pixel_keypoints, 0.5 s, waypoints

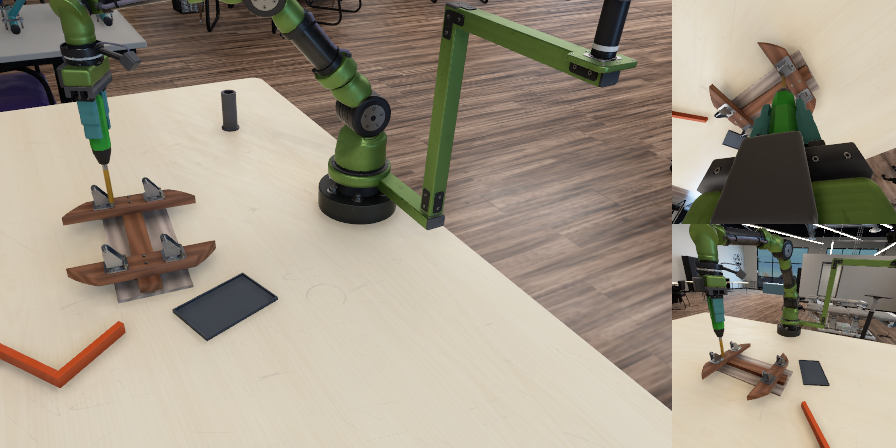R -436 -177 1112, -3 84 54, 3 -53 84, 34. Camera 674, 3 -84 -54

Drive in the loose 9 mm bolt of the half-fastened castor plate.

R251260502261359515265353489
